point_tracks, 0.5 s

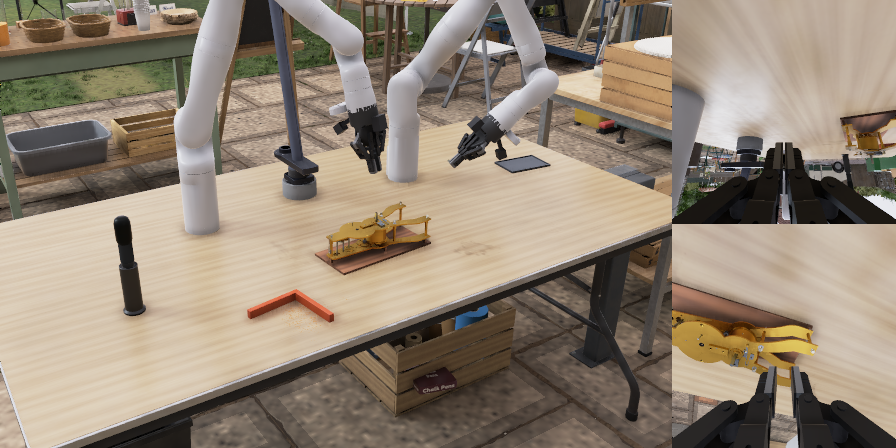R 96 -155 1887, 22 94 27, 59 -35 73, 13. L 342 -182 2088, -72 67 18, 18 43 -88, 2. Camera 876, -1 -90 -44
0: (362.9, 115.5, 1.855)
1: (369.3, 163.6, 1.875)
2: (376.6, 159.8, 1.900)
10: (489.3, 128.5, 2.066)
11: (458.2, 159.6, 2.078)
12: (455.7, 156.8, 2.097)

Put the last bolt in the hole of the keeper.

0: (388.3, 108.6, 1.903)
1: (403.7, 152.3, 1.935)
2: (403.1, 147.9, 1.965)
10: (478.0, 131.8, 2.044)
11: (446.3, 160.7, 2.032)
12: (442.7, 158.3, 2.049)
